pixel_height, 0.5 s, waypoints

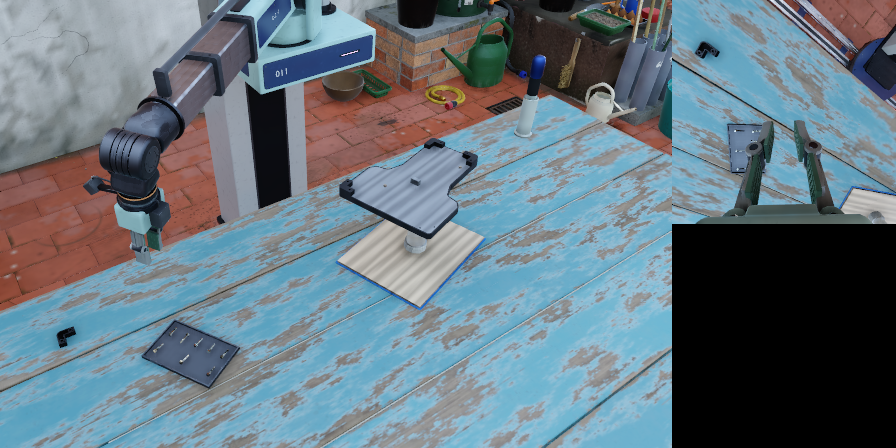R -339 734 792, -10 99 12, 34 -8 94, 26. Base. Camera 878, 0 65 76, 100 0 0

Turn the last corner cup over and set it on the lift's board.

R062304075499573511500
